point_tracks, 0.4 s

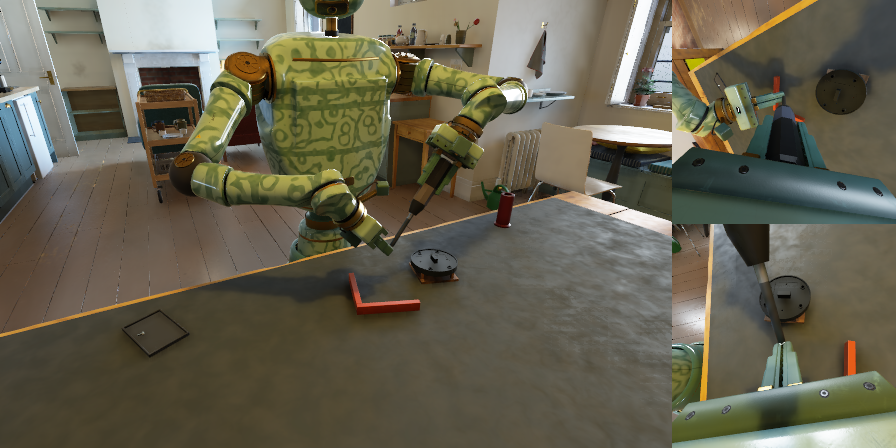R 111 55 847, 61 55 57, 44 37 -82, 2. L 208 -87 836, -52 85 11, 85 50 16, 32. Base. Camera 1252, -1 -91 -41
0: (353.6, 217.6, 0.779)
1: (382.2, 245.5, 0.856)
2: (387.4, 249.6, 0.839)
10: (459.7, 136.3, 0.822)
11: (438.8, 189.8, 0.840)
12: (419.8, 177.6, 0.831)
base: (0.000, 0.000, 0.000)

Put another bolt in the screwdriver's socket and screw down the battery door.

0: (353.3, 217.5, 0.779)
1: (382.2, 245.5, 0.855)
2: (387.0, 249.3, 0.839)
10: (459.6, 136.6, 0.822)
11: (433.1, 186.5, 0.836)
12: (425.4, 181.8, 0.836)
